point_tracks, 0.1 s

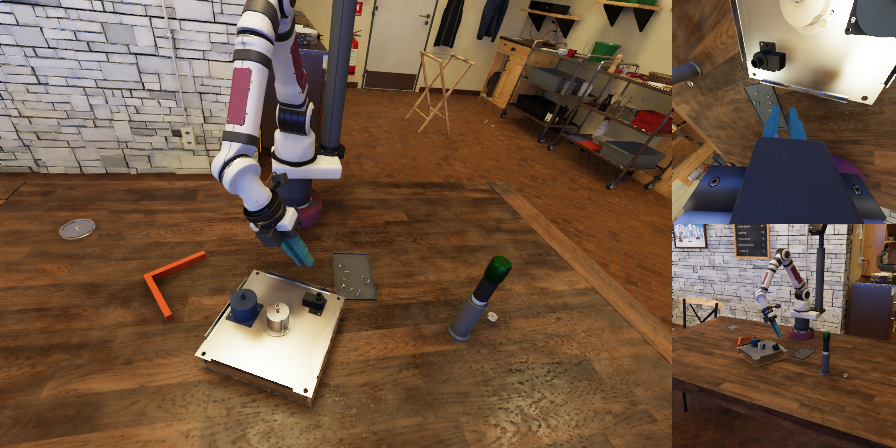R -66 74 639, 35 64 68, -90 3 44, 12. Camera 1329, 11 -77 -62
0: (274.6, 221.4, 0.557)
1: (309.5, 259.0, 0.632)
2: (296.3, 258.7, 0.646)

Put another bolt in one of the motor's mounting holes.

0: (274.9, 221.3, 0.583)
1: (315.6, 254.8, 0.650)
2: (305.4, 252.1, 0.672)
